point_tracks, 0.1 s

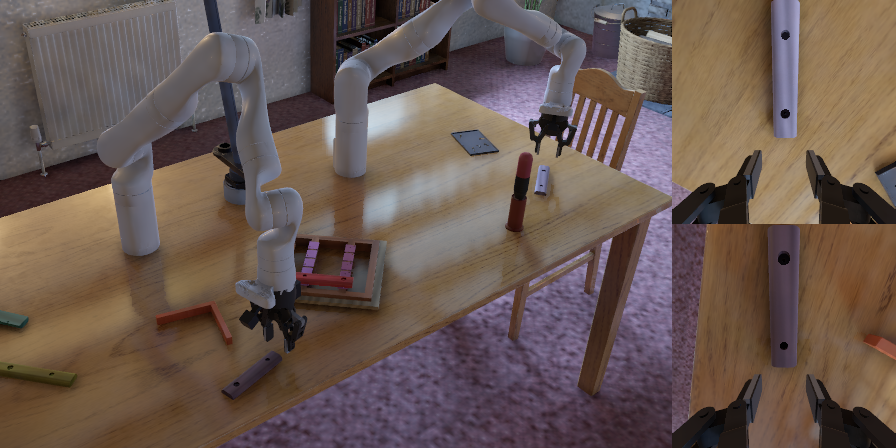R -117 231 1604, -1 84 55, -78 -35 51, 48. L 619 -220 2282, -2 84 55, -96 -17 23, 48. Camera 1126, 2 -83 -55
0: (276.0, 289.5, 1.538)
1: (290.3, 342.9, 1.587)
2: (265.4, 328.8, 1.622)
10: (554.6, 109.7, 2.216)
11: (535.6, 145.6, 2.290)
12: (559.5, 149.1, 2.274)

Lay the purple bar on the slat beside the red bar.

0: (275.6, 295.1, 1.545)
1: (289.9, 348.1, 1.593)
2: (265.1, 334.0, 1.628)
